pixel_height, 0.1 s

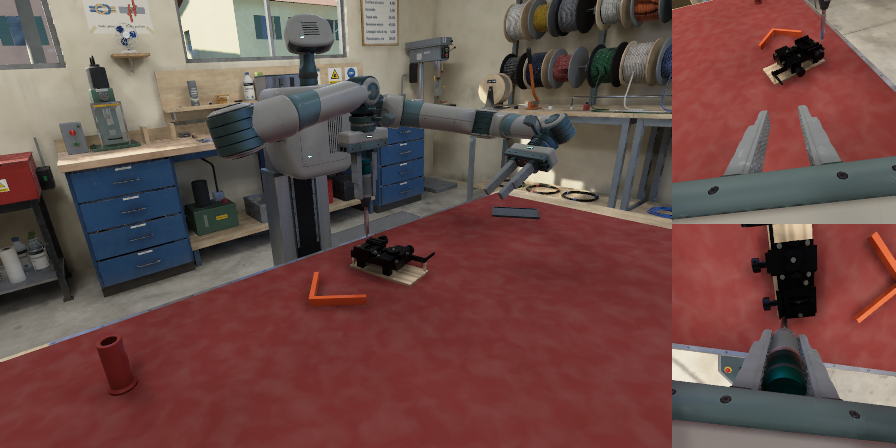R 59 287 1002, -1 100 1, -82 0 -57, 34. L 417 312 1020, -76 55 -34, -41 0 91, 40. Base. Camera 481, -2 35 94, 100 7 0

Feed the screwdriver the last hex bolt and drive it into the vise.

R364195183500500500466 L495190168500500500500
